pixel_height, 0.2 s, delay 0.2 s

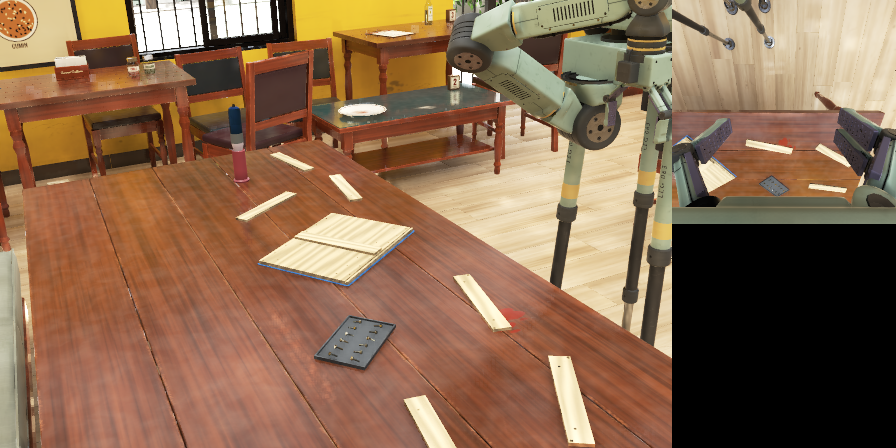R 534 379 1256, 0 100 0, 40 0 -92, 120. Base. Camera 690, -2 39 92, 100 5 0

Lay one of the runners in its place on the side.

R634132311 B506470500
